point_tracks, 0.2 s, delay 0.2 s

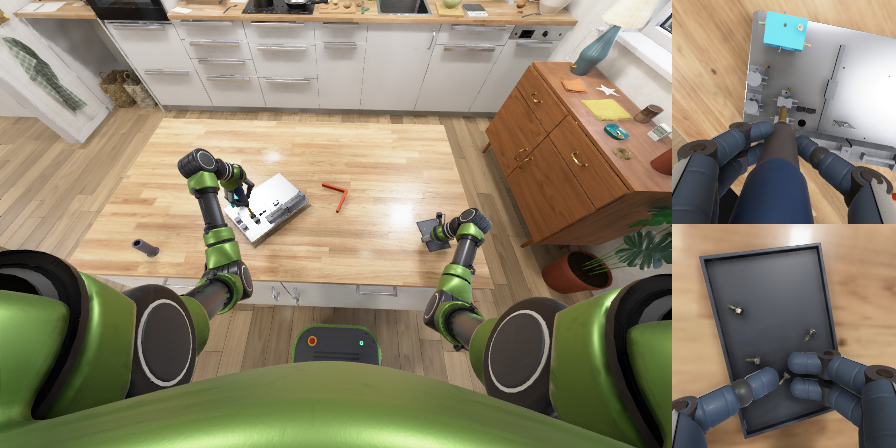R 426 67 965, 16 26 95, 98 -18 -11, 8, tips 0 -13 129, 12 12 131, -12 12 131. L -350 -97 852, -3 51 86, 65 -64 40, 19, tips 0 17 144, 12 -18 146, -12 -20 146. Base. Camera 876, 0 -50 -87
0: (442.1, 232.2, 0.850)
1: (430.7, 239.0, 0.966)
2: (437.3, 237.9, 0.963)
3: (0.000, -0.013, 0.129)
4: (0.012, 0.012, 0.131)
5: (-0.012, 0.012, 0.131)
10: (231.4, 175.7, 0.749)
11: (247.1, 194.5, 0.860)
12: (238.8, 200.6, 0.844)
13: (0.000, 0.017, 0.144)
14: (0.012, -0.018, 0.146)
15: (-0.012, -0.020, 0.146)
base: (0.000, 0.000, 0.000)

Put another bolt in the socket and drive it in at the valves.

0: (441.7, 232.5, 0.852)
1: (431.2, 239.1, 0.968)
2: (436.0, 238.3, 0.965)
3: (0.000, -0.009, 0.130)
4: (0.012, 0.007, 0.131)
5: (-0.012, 0.007, 0.131)
10: (232.7, 178.6, 0.761)
11: (246.5, 197.9, 0.869)
12: (241.5, 201.6, 0.859)
13: (0.000, -0.011, 0.130)
14: (0.012, 0.005, 0.136)
15: (-0.012, 0.008, 0.134)
